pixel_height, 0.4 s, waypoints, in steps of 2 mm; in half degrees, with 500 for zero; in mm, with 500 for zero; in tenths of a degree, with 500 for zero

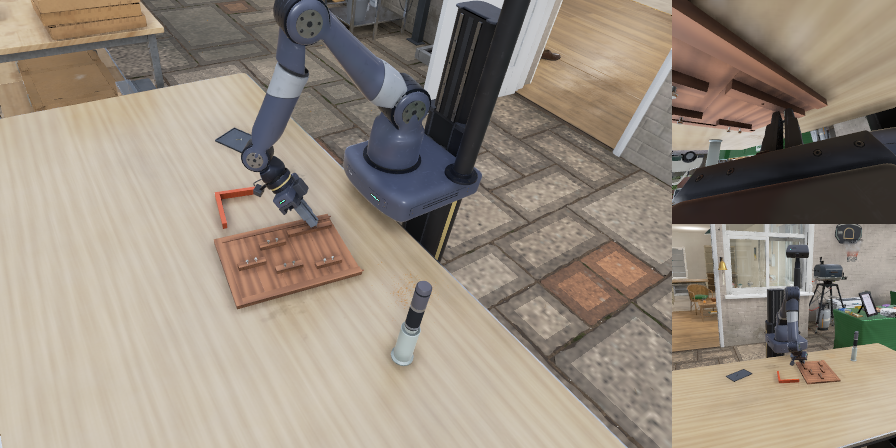R 8 844 921, 64 75 -19, 14 14 98, 6. Base. Camera 1641, 6 68 73, 100 -8 0

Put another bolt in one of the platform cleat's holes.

R311219398500500500515 B500500500
